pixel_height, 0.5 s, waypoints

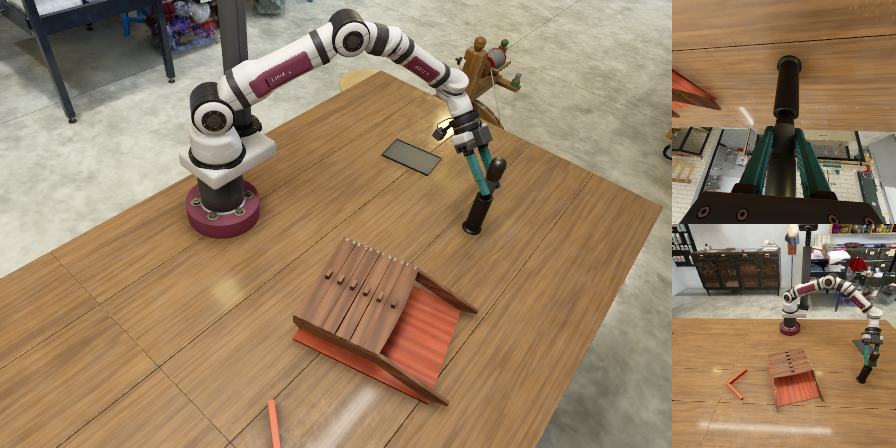R 410 689 808, 45 70 -55, 77 0 63, 29. Camera 829, 6 72 69, 100 -8 0

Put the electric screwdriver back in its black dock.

R488188132500500499471
